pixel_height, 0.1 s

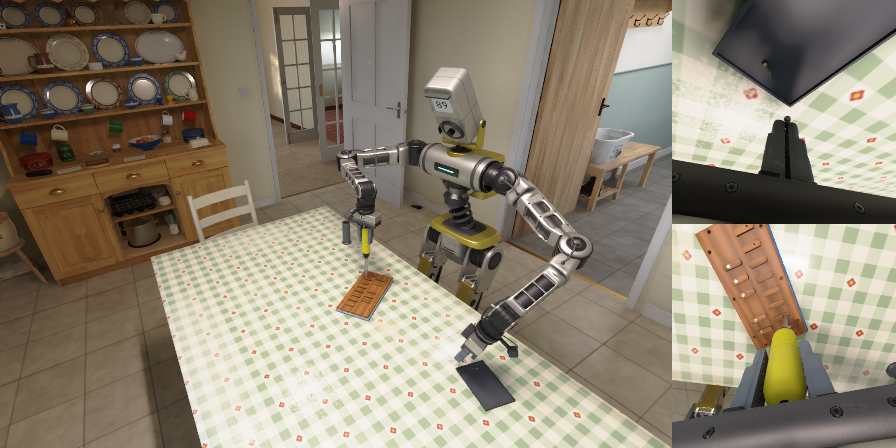R 81 724 1221, -1 100 0, -80 -1 61, 32. L 333 887 781, -40 90 18, -64 -13 -75, 2. Base. Camera 936, -2 47 88, 100 5 0

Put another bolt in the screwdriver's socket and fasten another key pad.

R365240206500500499468 L449344056489538514498 B500500500
